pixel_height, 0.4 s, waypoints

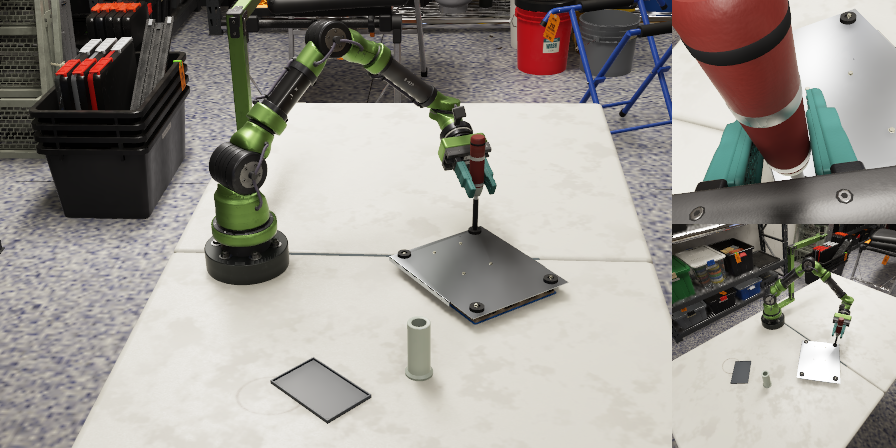R 253 881 1787, 25 44 -86, -96 0 -28, 34. Camera 1019, -2 47 88, 100 4 0

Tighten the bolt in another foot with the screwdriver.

R480187137500500500466
